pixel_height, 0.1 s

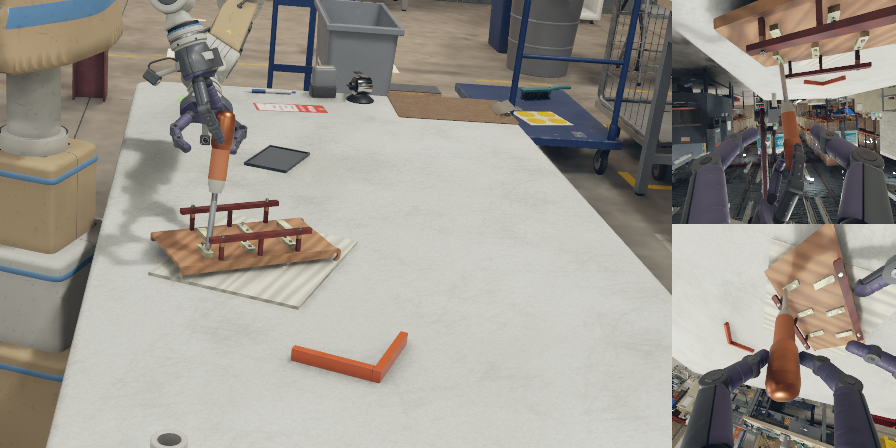R -136 519 1696, 41 86 -29, 13 26 96, 29, tips 0 -23 145, 0 22 145. L -161 566 1774, 16 31 -94, 99 0 17, 60, tips 0 39 146, 0 -38 146. Base. Camera 739, 3 36 93, 100 -9 0

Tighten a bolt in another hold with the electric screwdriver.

R217136223515500498485t500523490i500467485 L208146173500500500501t500500500i500500500 B500500500
